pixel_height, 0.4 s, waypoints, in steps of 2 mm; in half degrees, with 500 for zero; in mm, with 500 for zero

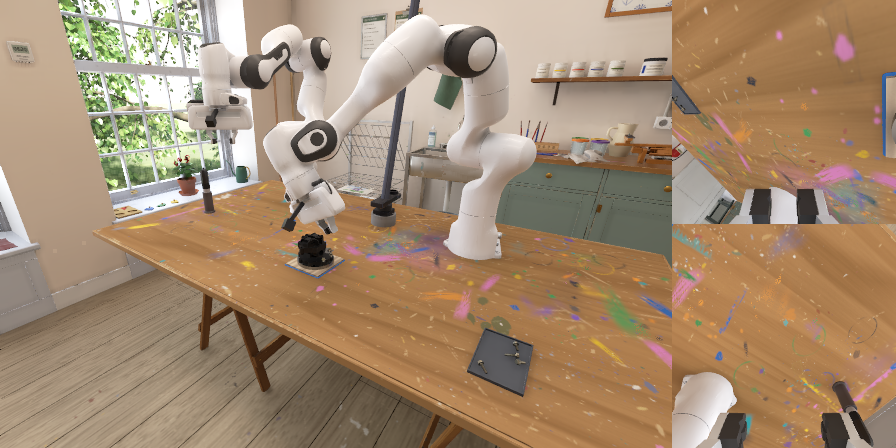R -376 142 1105, 0 100 0, -100 0 -2, 47. L -15 325 778, 49 85 -18, -48 44 76, 16. Camera 1252, 0 37 93, 100 0 0

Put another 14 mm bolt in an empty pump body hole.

R222139555 L351241460472457504500
